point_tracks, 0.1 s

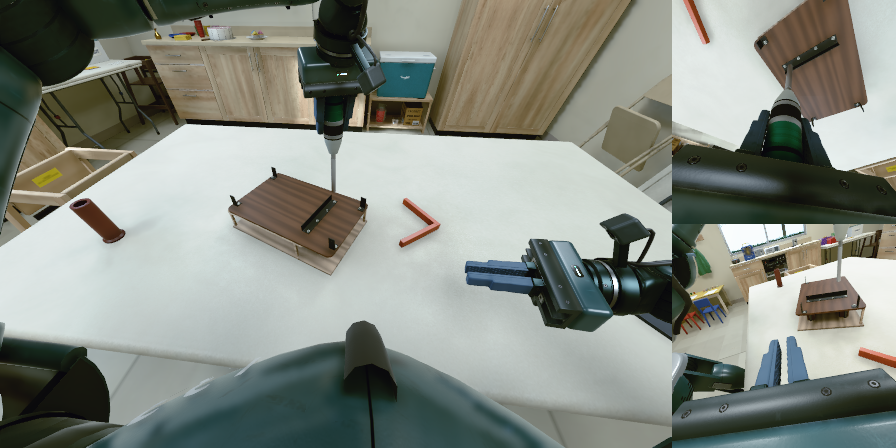R 207 73 333, -93 -3 35, 28 -68 68, 9. L -7 -188 424, -9 44 90, -96 20 -19, 37. Base. Head 6 45. Camera 441, 0 -71 -71
0: (581.1, 282.3, 0.291)
1: (475.7, 280.7, 0.323)
2: (472.9, 264.4, 0.343)
10: (337.8, 52.8, 0.317)
11: (316.4, 125.3, 0.418)
12: (345.7, 121.9, 0.430)
base: (0.000, 0.000, 0.000)
head: (0.104, 0.784)

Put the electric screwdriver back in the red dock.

0: (580.9, 282.5, 0.291)
1: (475.6, 280.9, 0.323)
2: (472.8, 264.4, 0.343)
10: (305.1, 49.5, 0.312)
11: (300.8, 122.7, 0.417)
12: (311.5, 121.3, 0.421)
head: (0.107, 0.787)
